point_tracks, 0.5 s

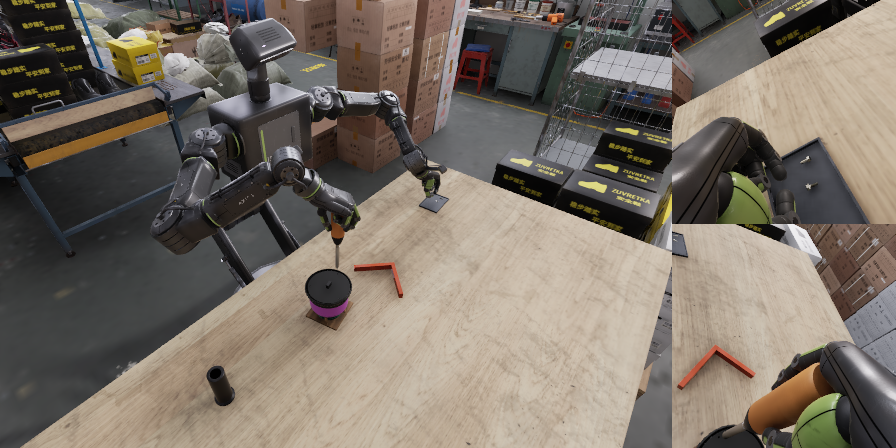R 3 4 919, 1 74 67, 99 -10 9, 27, tips 15 27 124, 24 71 125, 6 67 125, -10 43 56, -22 42 51. L 389 -112 1482, 17 84 52, -62 50 -61, 2, tips 17 -34 106, 18 -59 108, 6 -43 74, -10 -40 66, -21 -39 59. Base. Camera 884, -1 -77 -64
0: (336.0, 185.8, 0.838)
1: (327.0, 225.7, 0.916)
2: (345.7, 223.8, 0.921)
3: (0.015, 0.027, 0.124)
4: (0.024, 0.071, 0.125)
5: (0.006, 0.067, 0.125)
6: (-0.010, 0.043, 0.056)
7: (-0.022, 0.042, 0.051)
10: (430.9, 167.6, 1.419)
11: (430.7, 196.3, 1.475)
12: (433.1, 193.8, 1.488)
13: (0.017, -0.034, 0.106)
14: (0.018, -0.059, 0.108)
15: (0.006, -0.043, 0.074)
16: (-0.010, -0.040, 0.066)
17: (-0.021, -0.039, 0.059)
base: (0.000, 0.000, 0.000)

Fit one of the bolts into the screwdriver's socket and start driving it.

0: (336.5, 191.7, 0.851)
1: (330.5, 230.2, 0.930)
2: (343.2, 228.9, 0.934)
3: (0.017, 0.048, 0.117)
4: (0.022, 0.059, 0.123)
5: (0.007, 0.059, 0.122)
7: (-0.021, 0.041, 0.051)
10: (430.9, 167.6, 1.420)
11: (430.6, 196.3, 1.475)
12: (433.1, 193.8, 1.488)
16: (-0.010, -0.040, 0.065)
